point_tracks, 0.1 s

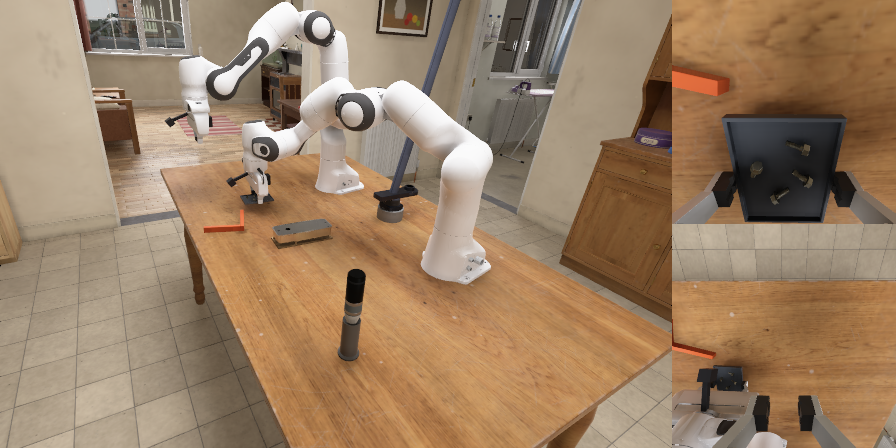R -515 -319 1421, -7 89 45, -50 -42 76, 24. L -306 -109 1463, -6 89 45, -44 -43 79, 78. Camera 630, 6 -89 -45
0: (194.5, 104.9, 1.367)
1: (198.9, 139.3, 1.405)
2: (196.3, 136.4, 1.438)
10: (254.5, 164.9, 1.410)
11: (252.3, 190.2, 1.502)
12: (259.1, 199.5, 1.425)

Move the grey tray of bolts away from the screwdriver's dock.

0: (194.5, 104.8, 1.367)
1: (198.9, 139.3, 1.405)
2: (196.3, 136.4, 1.438)
10: (254.2, 168.3, 1.429)
11: (251.8, 193.4, 1.518)
12: (258.3, 201.9, 1.449)
